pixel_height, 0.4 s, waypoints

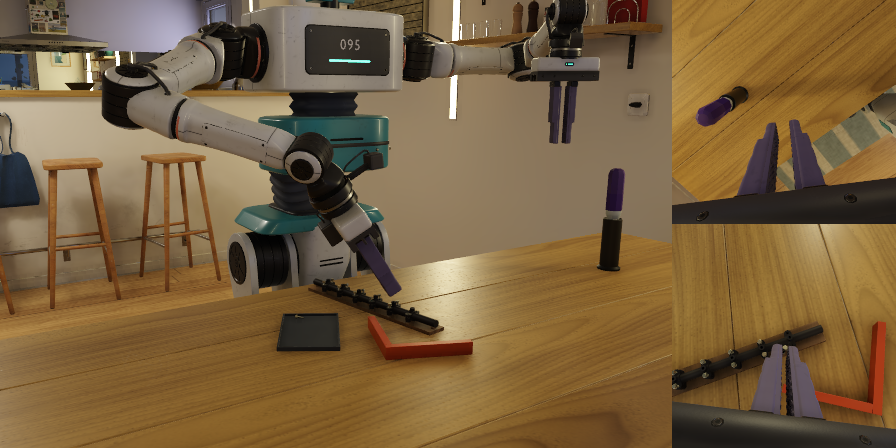R 89 307 985, 50 83 24, 24 14 -96, 6. L 479 92 1345, 0 100 0, -100 0 -2, 15. Base. Camera 379, 0 20 98, 100 0 0

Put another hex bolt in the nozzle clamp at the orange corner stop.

R400298048493492473494 L559137286 B500500500
